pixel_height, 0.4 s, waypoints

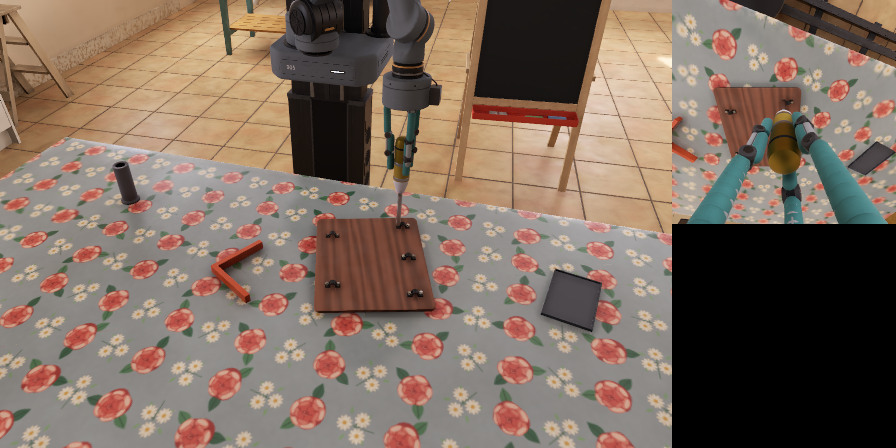R 141 590 1000, 0 99 -11, 73 8 68, 36. Base. Camera 766, -1 60 80, 100 1 0

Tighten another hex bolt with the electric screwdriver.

R402165173501500500464 B500501500
